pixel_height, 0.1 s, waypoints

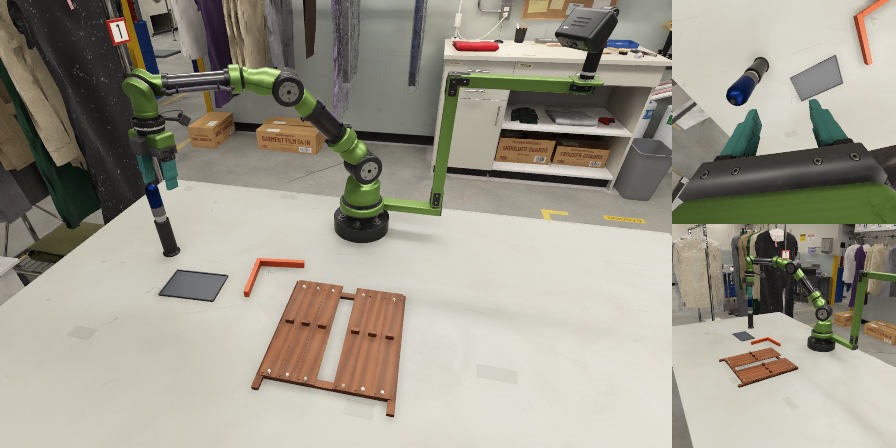R -434 431 837, -7 100 -5, 89 3 -46, 66. Camera 691, -1 56 83, 100 2 0

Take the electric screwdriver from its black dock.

R150172259500534501500
